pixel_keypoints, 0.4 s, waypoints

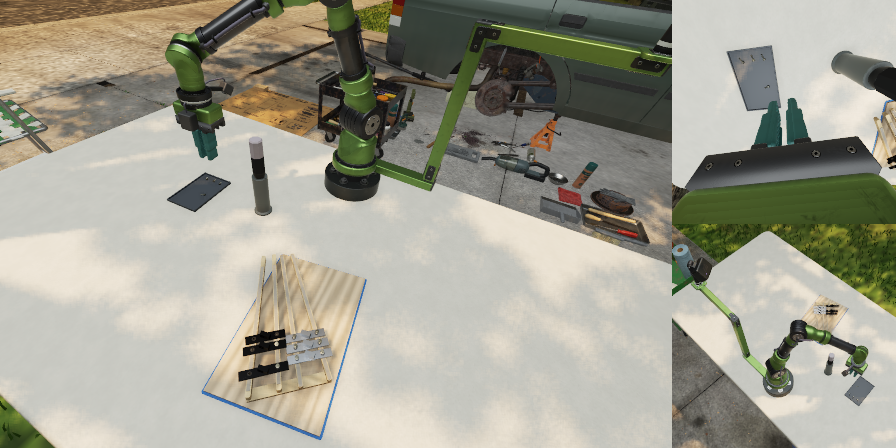R -315 -176 742, -9 72 69, 93 31 -19, 13. Camera 562, 8 -72 -69

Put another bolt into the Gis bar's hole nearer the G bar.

R365364667369421646380423654
